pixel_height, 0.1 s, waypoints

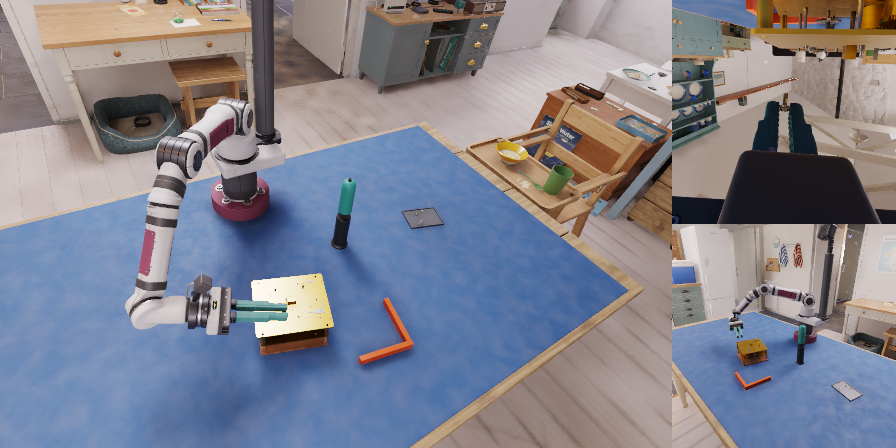R -36 673 422, 98 16 14, -13 -7 99, 8. Camera 812, 8 70 71, 99 -11 0

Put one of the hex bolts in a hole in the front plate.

R262320128492512491492
